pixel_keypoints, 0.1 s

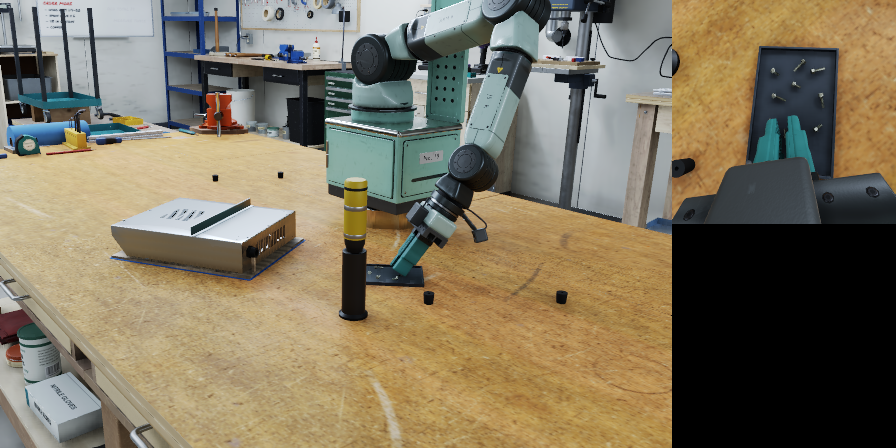R 122 78 1243, -58 80 15, -16 -29 94, 10. Camera 1217, 1 -96 -29

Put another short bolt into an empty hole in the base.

R602485501
